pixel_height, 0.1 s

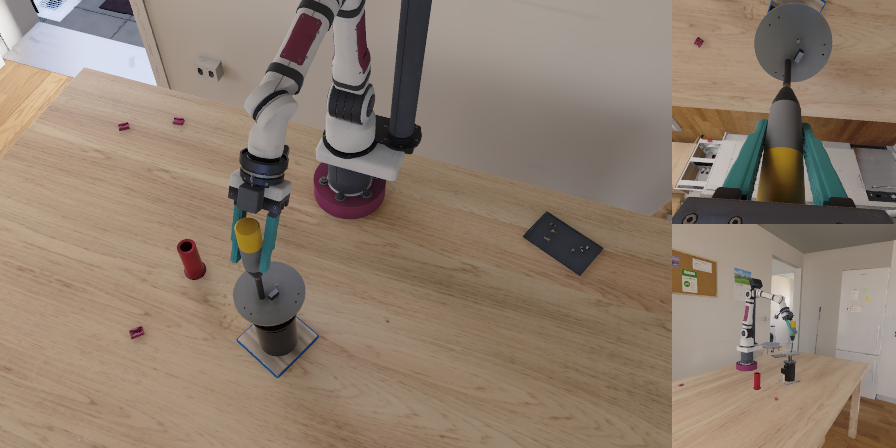R -136 778 486, -19 87 -46, 93 0 -37, 37. Camera 1118, 0 82 58, 100 1 0

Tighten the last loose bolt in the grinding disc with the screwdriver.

R250259338500500500490
